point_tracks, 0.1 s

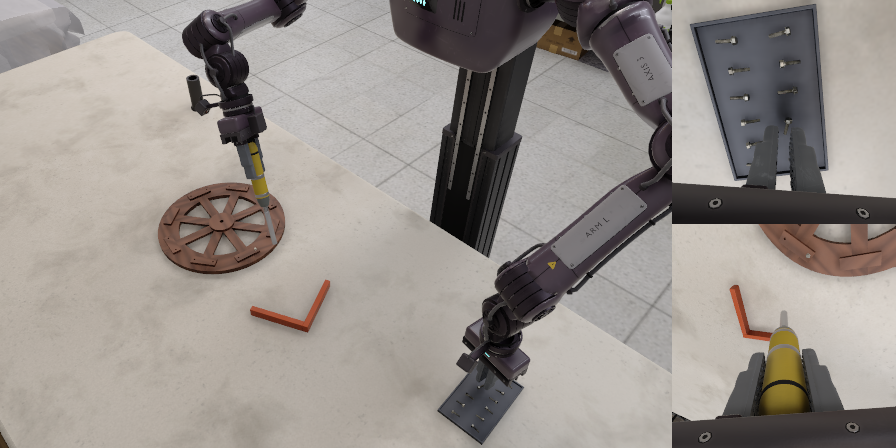R -169 -113 1170, 21 92 34, 33 -40 86, 29. L 280 290 1047, 1 72 70, -57 -57 59, 9. Base. Camera 1739, -1 -71 -70
0: (238.4, 112.4, 1.129)
1: (248.4, 172.7, 1.149)
2: (259.3, 165.3, 1.191)
10: (497.0, 341.6, 0.964)
11: (479.1, 372.4, 1.056)
12: (490.5, 383.9, 1.039)
base: (0.000, 0.000, 0.000)

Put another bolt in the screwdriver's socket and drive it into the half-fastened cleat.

0: (238.4, 112.1, 1.129)
1: (251.7, 170.1, 1.161)
2: (256.1, 167.1, 1.178)
10: (496.9, 342.5, 0.966)
11: (479.0, 373.0, 1.058)
12: (490.5, 384.7, 1.041)
